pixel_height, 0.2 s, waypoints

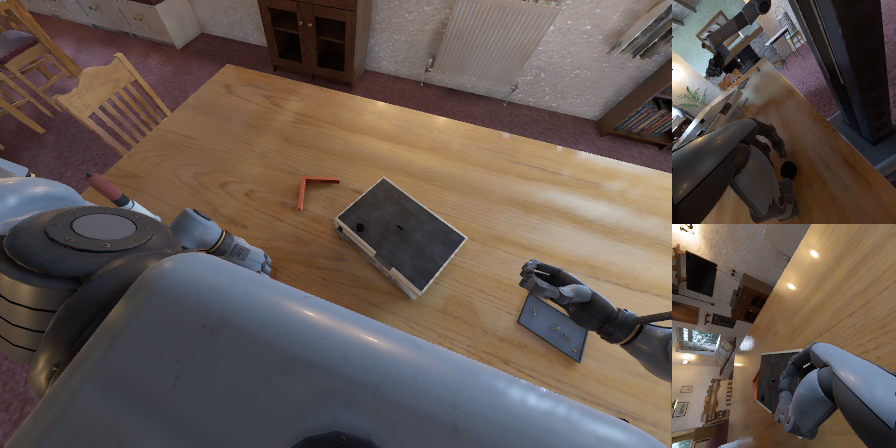R 382 457 125, -96 -5 28, 20 58 79, 0, tips 17 39 108, 24 50 109, 6 44 72, -13 41 64. L -220 642 178, 3 100 -1, -95 3 32, 16, tips 17 -24 108, 26 -68 109, 6 -44 75, -13 -41 67. Base. Head 21 62. Camera 650, 0 88 47, 100 0 0

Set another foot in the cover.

R523274193500500500501t500501500i500499499m500500499r500500500 L259274000500500500499t500500500i500500500m500500500r500500500 B500500500
